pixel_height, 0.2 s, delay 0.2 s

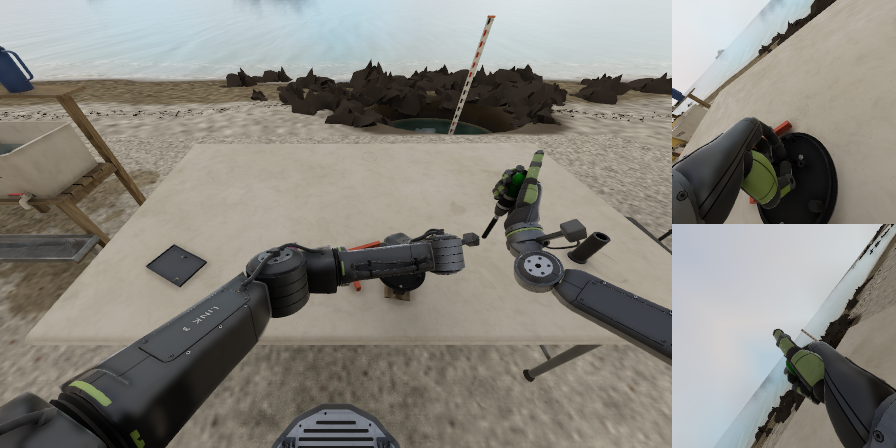R 341 289 448, -54 -20 81, 84 -22 51, 0, tips 68 94 80, 22 47 83, 6 36 71, -12 35 71, -28 43 74. L 163 534 382, -3 100 6, 37 7 -92, 0, tips 18 -35 107, 19 -56 108, 6 -45 64, -10 -42 57, -22 -41 52. Base. Head 0 45. Camera 591, 0 71 71, 100 0 0

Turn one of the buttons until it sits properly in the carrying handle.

R491171302500500500500t496502500i500499498m500502498r500501497l500500498 L395261056500500500499t501495498i500505497m500500500r500501501l501501501 B500500500
